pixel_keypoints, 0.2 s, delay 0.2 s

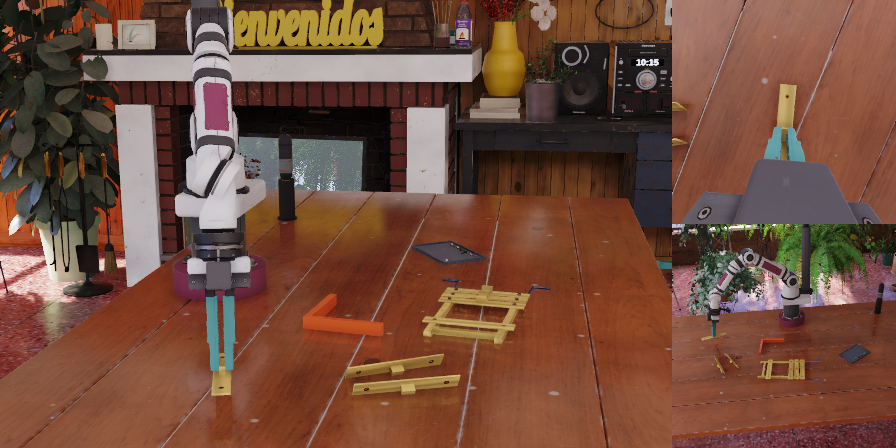R -152 182 1265, 3 100 1, -100 3 -9, 7. Camera 514, -1 -97 -23

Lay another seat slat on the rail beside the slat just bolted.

R440537548455663551440666548
